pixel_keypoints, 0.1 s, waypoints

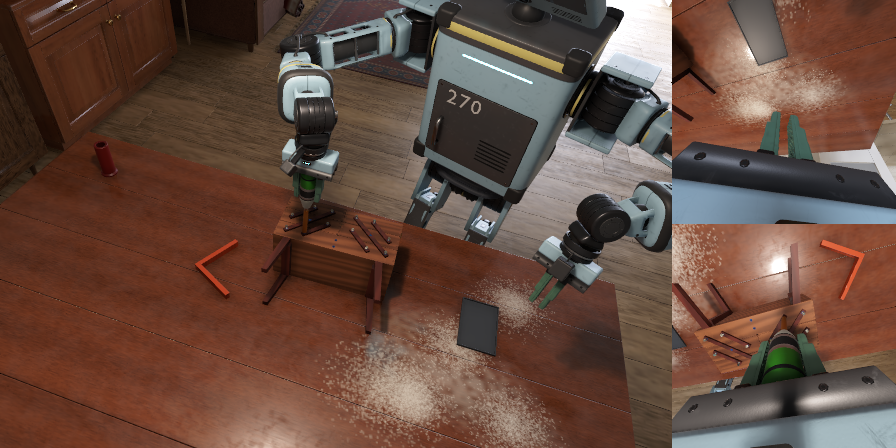R -64 -69 1062, -10 67 73, -95 -28 12, 37. L 418 154 968, -34 80 50, 68 58 -46, 12. Base. Camera 1019, 9 -68 -73

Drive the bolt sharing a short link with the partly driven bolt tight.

R474389499475454501467450497 L735544500 B500500500
